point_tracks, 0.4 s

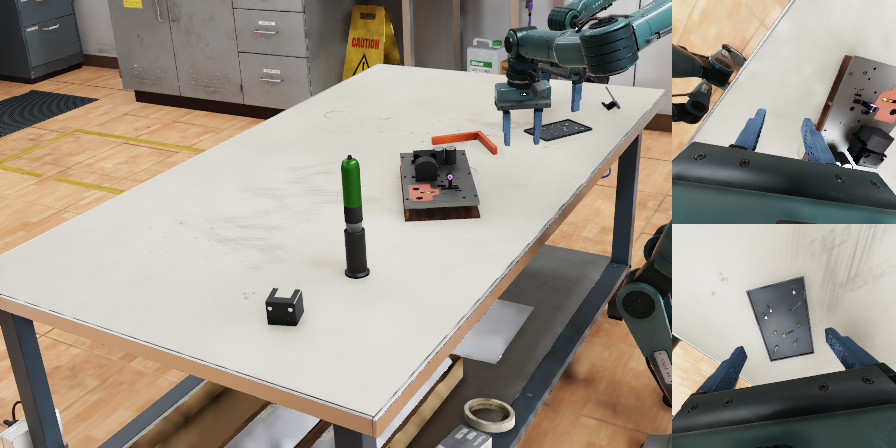R 577 -317 2233, 7 90 43, -44 -36 83, 110. L 398 -182 1854, 7 90 42, -100 5 7, 50. Base. Camera 776, -7 -90 -42
0: (560.8, 54.3, 2.182)
1: (575.6, 106.3, 2.180)
2: (542.9, 94.3, 2.287)
10: (521.8, 83.5, 1.803)
11: (504.2, 138.9, 1.856)
12: (537.4, 137.0, 1.851)
base: (0.000, 0.000, 0.000)

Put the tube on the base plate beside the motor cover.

0: (567.9, 50.2, 2.205)
1: (579.1, 101.6, 2.204)
2: (552.5, 90.1, 2.307)
